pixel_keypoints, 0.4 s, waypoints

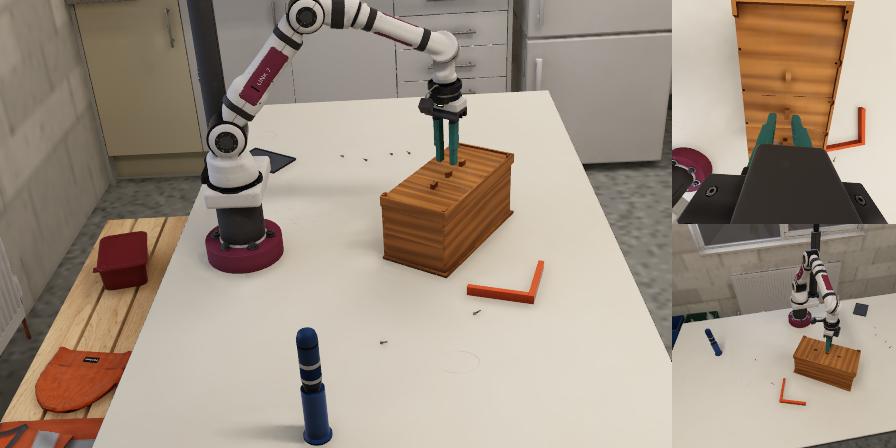R 236 -142 1810, 9 85 51, 77 26 -58, 22. Camera 975, -8 -87 -49

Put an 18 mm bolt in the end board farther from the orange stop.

R595303510592366520603378518
